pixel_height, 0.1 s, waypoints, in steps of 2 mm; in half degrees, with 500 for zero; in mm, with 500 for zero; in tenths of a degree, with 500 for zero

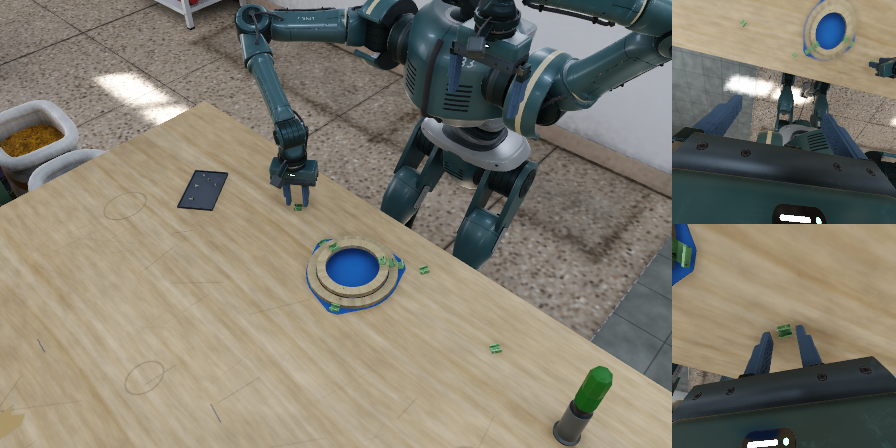R -129 968 1031, 0 100 0, -99 0 16, 33. L 237 543 830, 0 100 0, -71 0 70, 110. Base. Camera 1759, -2 72 70, 100 3 0

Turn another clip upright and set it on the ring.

R296203390 B500500500
